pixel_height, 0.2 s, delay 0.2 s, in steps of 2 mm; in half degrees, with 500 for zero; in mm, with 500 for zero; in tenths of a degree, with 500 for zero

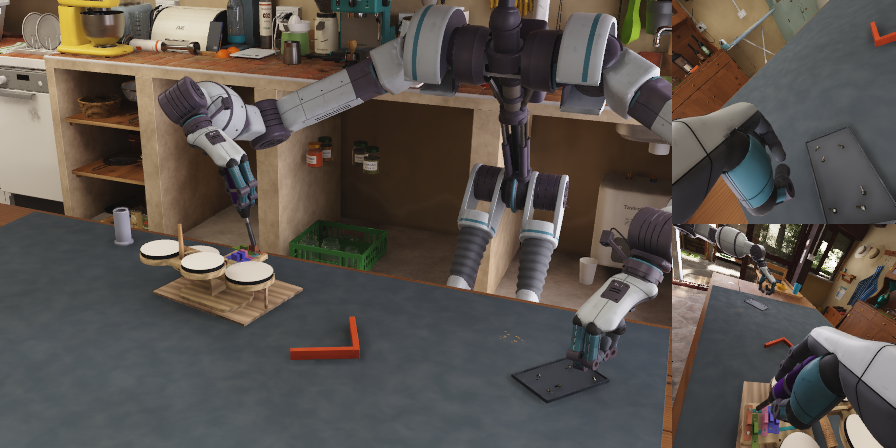R -209 582 1630, 22 98 2, 54 -11 -83, 25, tips 22 34 153, 34 80 154, 9 80 154. L 443 717 1159, 0 100 0, 78 0 63, 0, tips 24 -44 134, 27 -72 136, 9 -54 93. Base. Camera 1547, 0 37 93, 100 0 0

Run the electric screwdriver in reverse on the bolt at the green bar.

R239194486511557500485t502525492i498487496m500490496 L592366415t500500500m500500500 B500500500
